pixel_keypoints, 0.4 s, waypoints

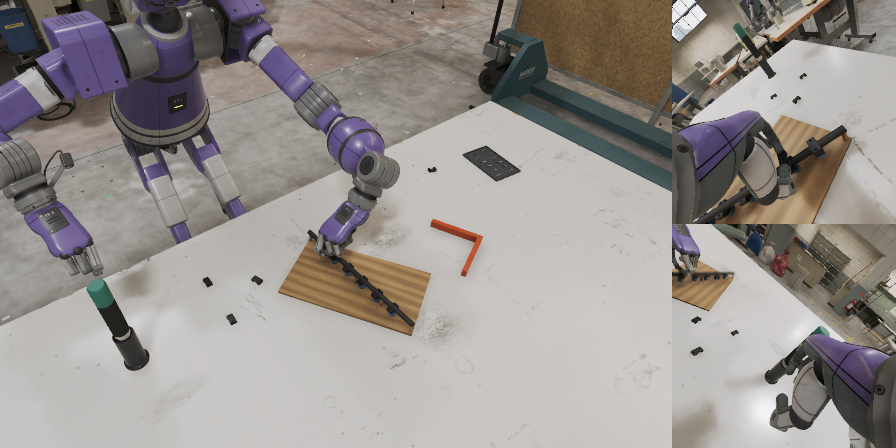R -461 80 873, -1 72 69, 73 48 -48, 19, tips 16 23 106, 17 70 107, 6 43 74, -10 40 66. L -1 65 1075, 0 72 69, 77 -44 46, 9, tips 17 -30 106, 18 -64 107, 6 -45 63, -10 -44 55. Base. Camera 1596, 1 -72 -69

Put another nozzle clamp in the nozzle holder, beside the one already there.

R230493500249553501261571498i500500500m500500500r500500500 L499490508502543506496549510t500495498i501505498m500500500r500500500 B499499500
